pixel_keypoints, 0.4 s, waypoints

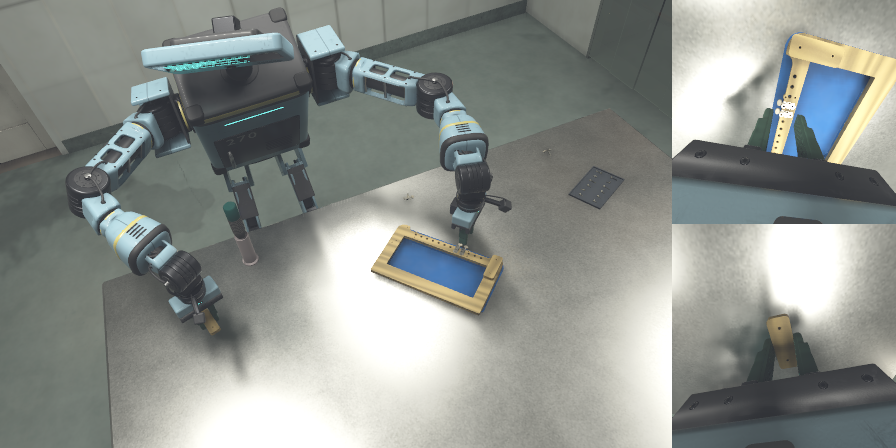R -320 241 1325, 12 65 75, -80 51 -32, 27. L 345 28 1401, 12 65 75, -51 69 -52, 31. Base. Camera 1197, -12 -65 -75

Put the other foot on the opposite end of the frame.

R357607489375644486369650493 L632469500625524500632505500 B501500500
